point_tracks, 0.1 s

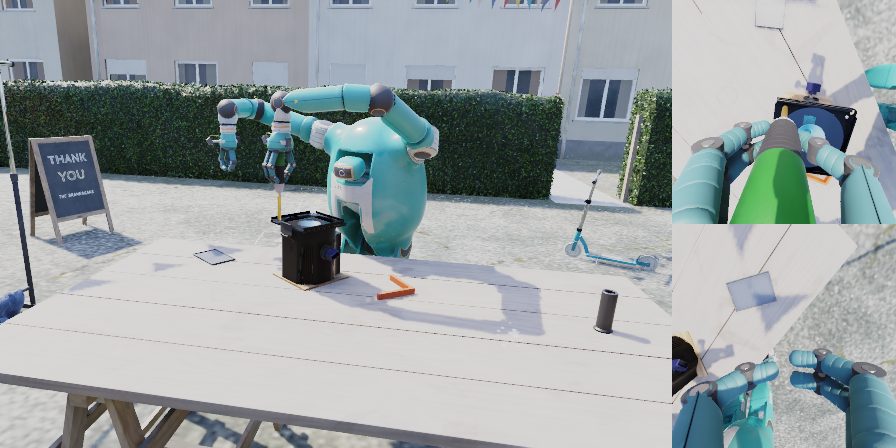R -412 -202 1801, -3 97 25, -53 -23 82, 10, tips 0 -14 130, 12 13 131, -12 13 130. L -181 -148 1503, -6 97 25, 69 -14 71, 26, tips 0 22 144, 12 -22 146, -12 -21 146. Base. Camera 587, 3 -97 -26
0: (227.3, 139.1, 1.770)
1: (229.4, 171.1, 1.789)
2: (226.8, 170.0, 1.813)
3: (0.000, -0.014, 0.130)
4: (0.012, 0.013, 0.131)
5: (-0.012, 0.013, 0.130)
10: (279.9, 139.4, 1.474)
11: (284.3, 176.7, 1.520)
12: (273.2, 177.7, 1.487)
13: (0.000, 0.022, 0.144)
14: (0.012, -0.022, 0.146)
15: (-0.012, -0.021, 0.146)
base: (0.000, 0.000, 0.000)

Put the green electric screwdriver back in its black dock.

0: (227.2, 139.1, 1.770)
1: (229.3, 171.2, 1.788)
2: (226.7, 170.1, 1.813)
3: (0.000, -0.013, 0.130)
10: (279.9, 140.4, 1.473)
11: (282.7, 177.7, 1.514)
12: (275.2, 178.5, 1.492)
13: (0.000, 0.001, 0.136)
14: (0.012, -0.005, 0.141)
15: (-0.012, -0.005, 0.140)
